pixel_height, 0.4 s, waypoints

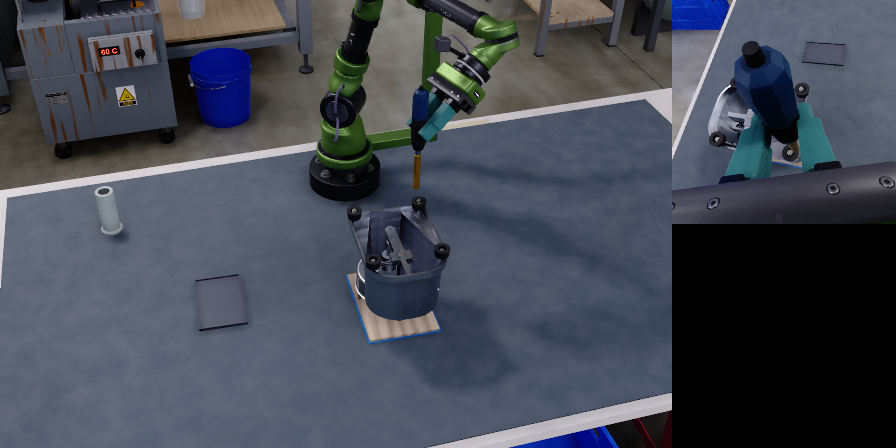R 142 845 1348, -67 63 -40, -51 0 86, 28. Camera 1209, -1 62 78, 100 2 0

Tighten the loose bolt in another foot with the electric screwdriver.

R419129359500500500473
